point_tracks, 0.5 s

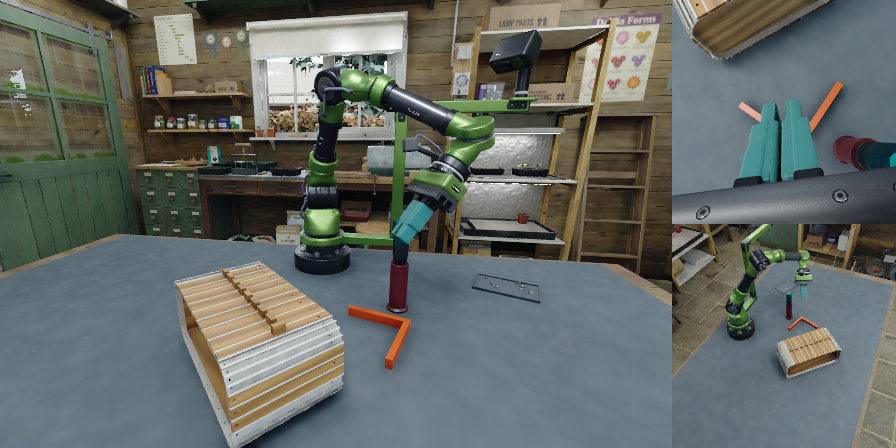R 122 17 561, -58 81 4, -29 -25 92, 6. Camera 366, 0 -97 -26
0: (441.7, 178.3, 0.556)
1: (405.9, 234.5, 0.549)
2: (398.9, 230.5, 0.573)

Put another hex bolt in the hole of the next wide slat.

0: (389.4, 198.0, 0.538)
1: (334.5, 240.1, 0.539)
2: (333.5, 236.6, 0.558)
